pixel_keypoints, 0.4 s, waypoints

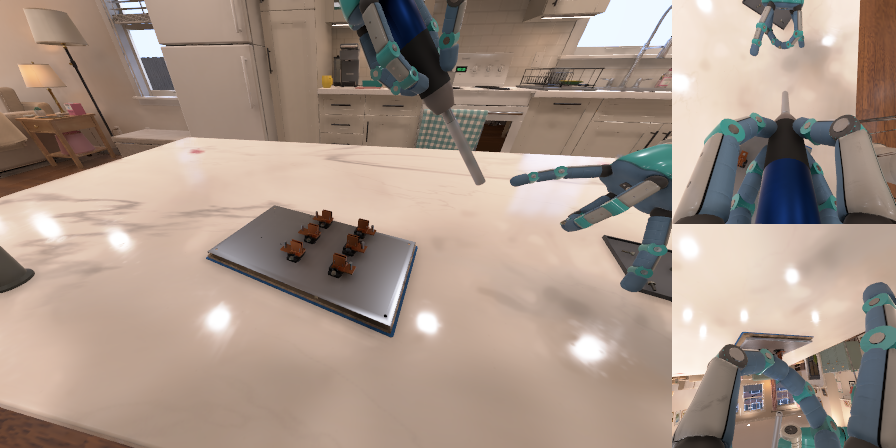R 301 6 293, -73 61 31, -47 -11 -88, 0, tips 0 -4 110, 84 0 118, 0 4 111, -84 0 117. L 93 -154 229, 59 75 29, 55 -11 -83, 23, tips 0 20 121, 17 0 122, 0 -17 121, -20 0 122. Base. Camera 261, 0 -83 -56

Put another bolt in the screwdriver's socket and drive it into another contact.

R824422489706505484722515463t500502498i500500500m500496497r500500500 L525109498603258527577287473t500472480i461499466m499539466r539498468 B500500500
